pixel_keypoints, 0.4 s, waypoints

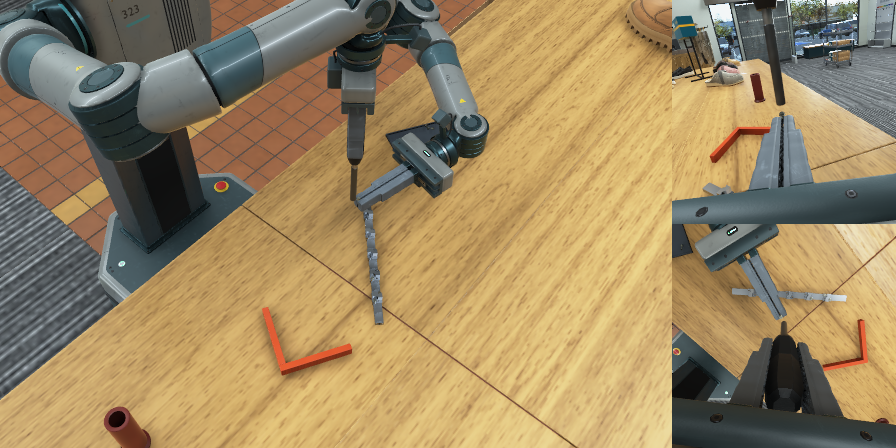R 32 -133 998, -1 61 79, -3 79 -61, 28. L 49 -42 1136, -82 51 -25, -57 -66 49, 2. Base. Camera 1020, 0 -61 -79

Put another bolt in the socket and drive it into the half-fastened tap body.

R521290499518364497518389502 L572419496519463493524471495 B500500500
